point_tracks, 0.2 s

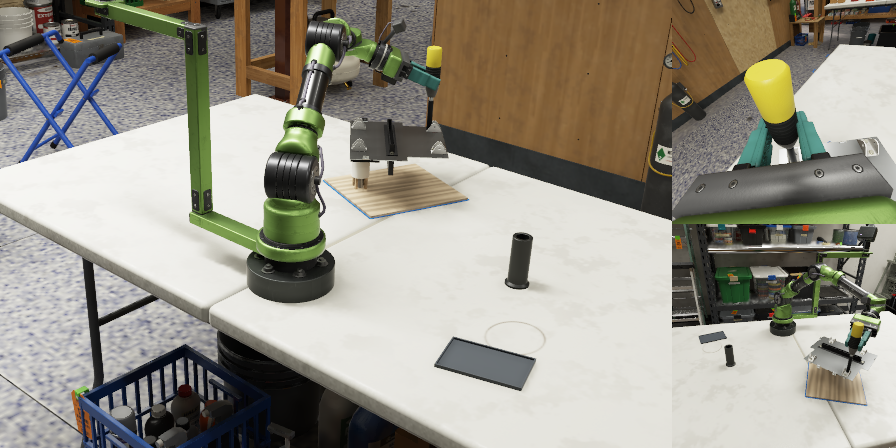R 227 -337 2140, 91 38 17, -1 43 -90, 35. Camera 1618, 3 -90 -43
0: (385.9, 58.3, 2.119)
1: (430.7, 76.2, 2.164)
2: (432.8, 82.8, 2.115)

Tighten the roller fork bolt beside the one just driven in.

0: (386.0, 60.7, 2.121)
1: (430.7, 79.5, 2.163)
2: (432.4, 85.0, 2.122)
